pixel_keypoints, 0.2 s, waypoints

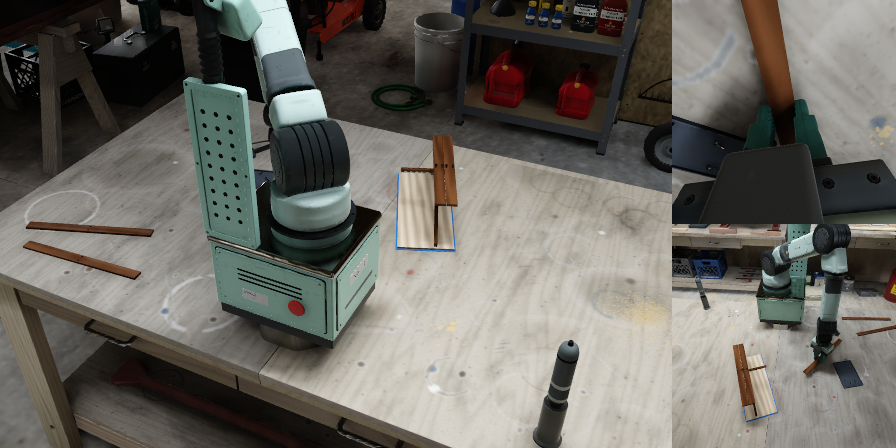R -116 -70 1751, 1 81 58, 41 53 -75, 23. Camera 1003, -1 -81 -58

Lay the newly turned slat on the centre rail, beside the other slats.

R454382493454443488457449498
